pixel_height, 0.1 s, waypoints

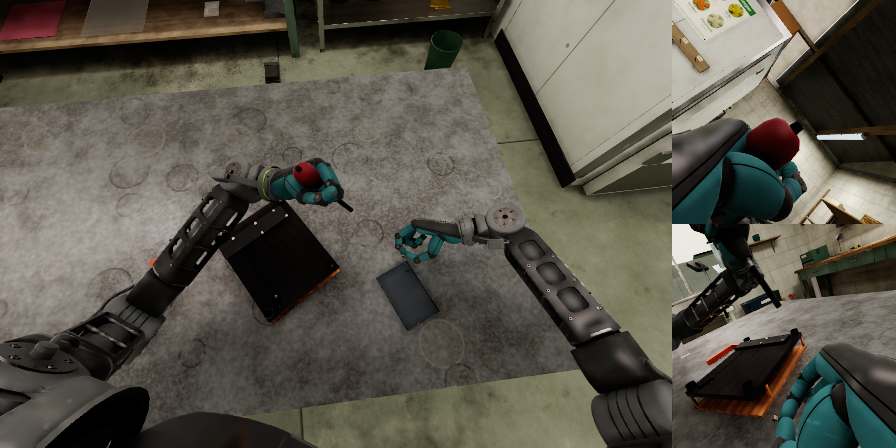R 155 642 167, -60 57 -56, -72 -7 69, 0, tips 18 41 105, 19 54 107, 7 45 63, -10 43 56. L -2 397 178, 55 -17 -82, -72 39 -57, 0, tips 35 -64 103, 20 -38 68, 6 -37 67, -9 -34 61. Base. Camera 737, 0 93 36, 100 0 0

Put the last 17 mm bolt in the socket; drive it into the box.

R402254098495518507500t501504497i500497498m500500500r500500500 L355231328503499495500t499499498i501492488m500493491r499492494 B499499500
